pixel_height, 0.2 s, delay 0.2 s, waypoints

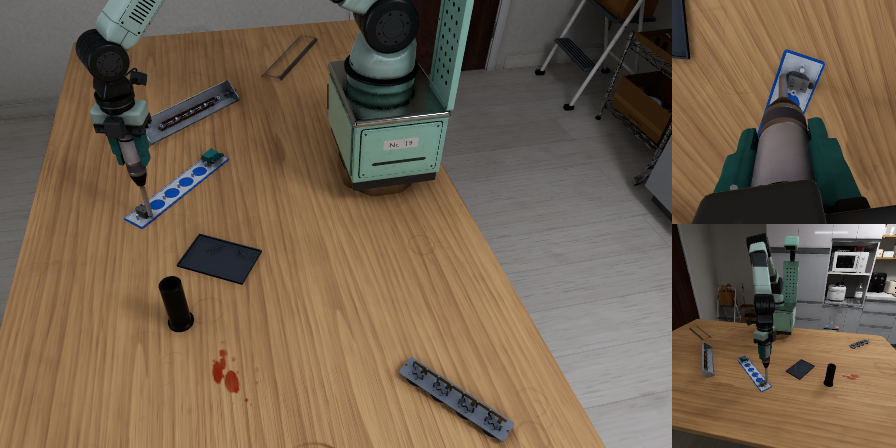R -400 689 897, 0 100 1, -100 0 5, 37. Camera 859, 1 70 72, 100 -2 0

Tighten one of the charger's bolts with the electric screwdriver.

R133158166501500499489
